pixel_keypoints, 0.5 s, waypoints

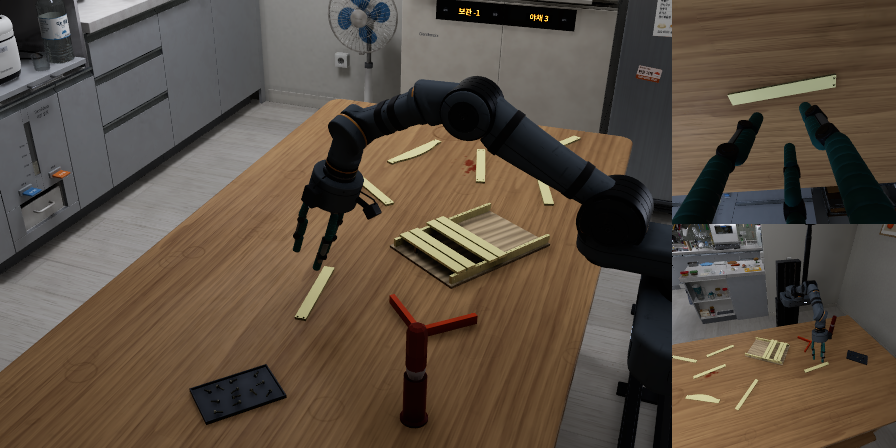R -45 57 1612, -26 78 57, 23 63 -75, 56. Base. Camera 945, -2 -87 -49

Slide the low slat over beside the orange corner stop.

R482494518464541520473583515
